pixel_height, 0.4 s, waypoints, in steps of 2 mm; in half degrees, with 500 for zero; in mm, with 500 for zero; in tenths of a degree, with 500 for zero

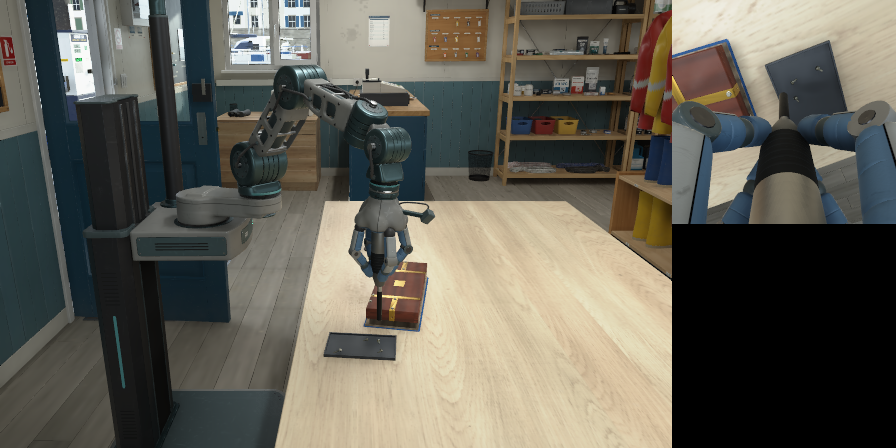R 83 449 1125, -6 100 2, -95 -5 -30, 23, tips 0 -26 155, 28 0 156, 0 16 156, -15 0 156. Base. Camera 1374, 0 30 95, 100 1 0

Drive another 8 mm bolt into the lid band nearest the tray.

R377275455500502500485t499526486i461490475m494469478r537490472 B500500500
